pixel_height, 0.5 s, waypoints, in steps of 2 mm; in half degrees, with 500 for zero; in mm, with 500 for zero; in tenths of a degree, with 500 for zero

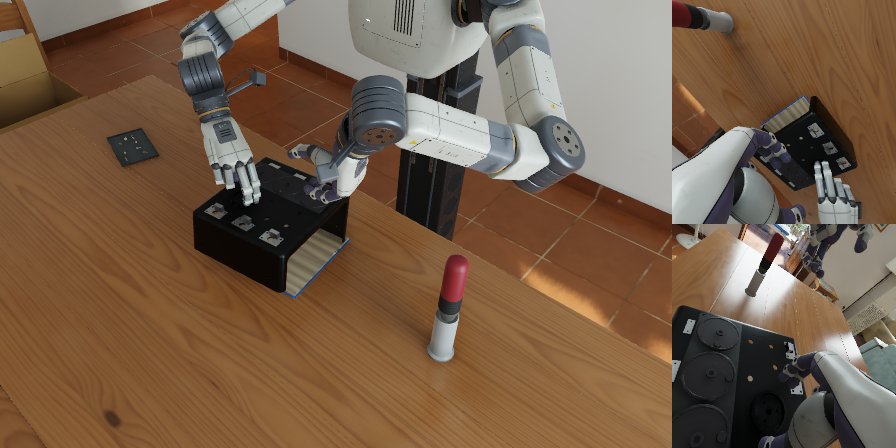R -181 687 883, 2 100 -1, 46 -1 -89, 67, tips 15 6 125, 24 88 125, 6 88 125, -10 40 66, -21 39 60. L -51 549 748, -72 35 59, -42 -91 3, 51, tips 15 -14 124, 24 -80 125, 6 -80 125, -10 -40 66, -21 -39 59. Base. Camera 1611, 0 66 75, 100 0 0

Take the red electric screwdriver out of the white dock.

R241180469500500500501t500500500i500500500m500500500r500500499l500500500 L303170531500500500501t500500500i500500500m500500500r500500500l500500500 B500500500
